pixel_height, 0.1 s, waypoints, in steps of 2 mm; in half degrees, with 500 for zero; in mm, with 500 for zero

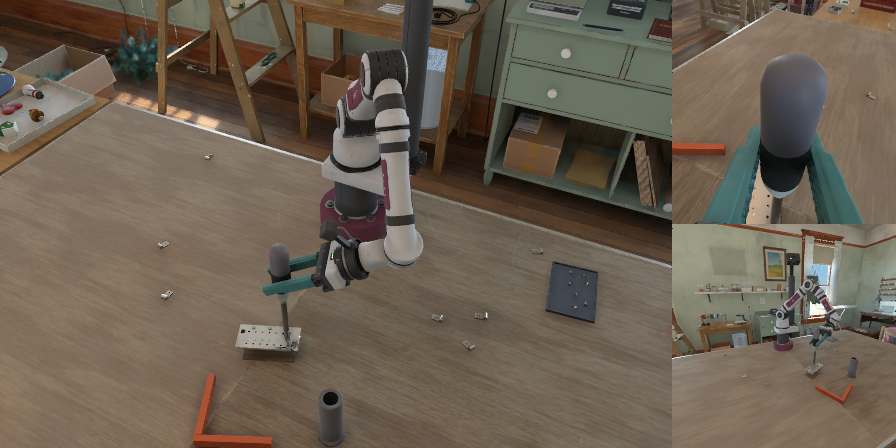R -117 775 721, -90 43 12, 13 -1 99, 34. Camera 1718, -1 67 75, 100 1 0

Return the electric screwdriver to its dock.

R271269485501500499466
